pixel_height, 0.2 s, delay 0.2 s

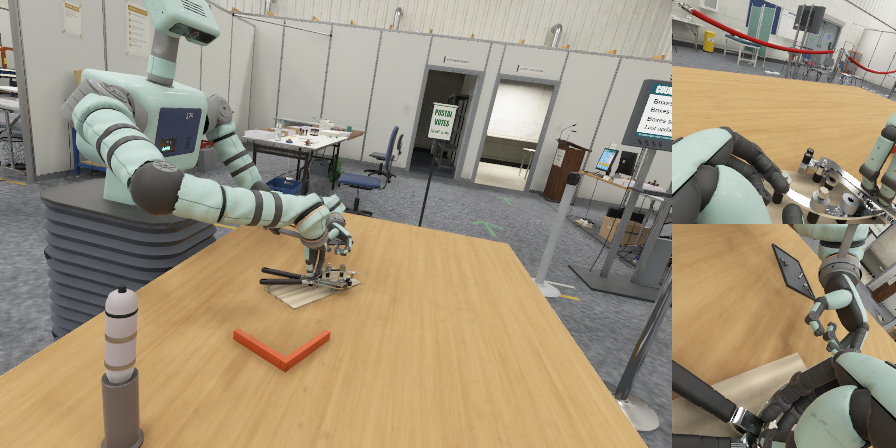R -2 406 861, 0 100 -1, 37 1 93, 3, tips 13 32 104, 20 48 105, 5 48 105. L 43 395 974, -39 50 -77, -89 0 46, 5, tips 15 -27 90, 15 -52 92, 5 -36 62. Base. Camera 449, 4 30 95, 99 -14 0

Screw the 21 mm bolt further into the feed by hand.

R311272043500588500497t501502500i500500500m500500500 L331253055500500500499t500500500i500500500m500500500 B500500500
